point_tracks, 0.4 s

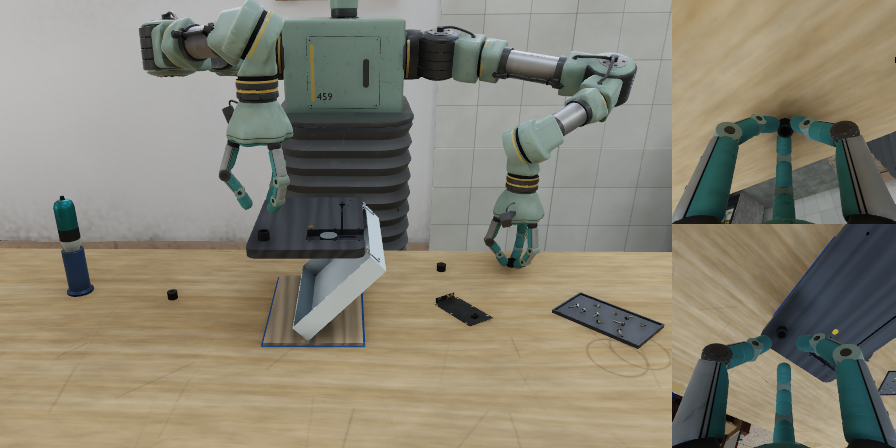R -109 -38 859, 1 93 36, 99 -6 12, 34, tips 0 -25 147, 21 12 147, -22 12 147. L 357 72 1143, 0 93 36, -100 -1 4, 14, tips 0 17 144, 12 -7 144, -12 -7 144. Base. Camera 515, -1 -93 -37
0: (258.2, 119.1, 0.816)
1: (244.9, 199.1, 0.856)
2: (280.6, 197.3, 0.862)
3: (0.000, -0.025, 0.147)
4: (0.021, 0.012, 0.147)
5: (-0.022, 0.012, 0.147)
10: (518.6, 202.7, 1.099)
11: (503.4, 258.8, 1.143)
12: (520.2, 259.1, 1.142)
13: (0.000, 0.017, 0.144)
14: (0.012, -0.007, 0.144)
15: (-0.012, -0.007, 0.144)
base: (0.000, 0.000, 0.000)

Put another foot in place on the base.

0: (258.1, 119.1, 0.816)
1: (245.1, 199.2, 0.856)
2: (280.3, 197.3, 0.862)
3: (0.000, -0.024, 0.146)
5: (-0.021, 0.013, 0.146)
10: (519.5, 192.9, 1.093)
11: (507.6, 249.8, 1.137)
12: (517.7, 249.9, 1.136)
13: (0.000, 0.011, 0.142)
14: (0.006, -0.003, 0.140)
15: (-0.005, -0.003, 0.140)
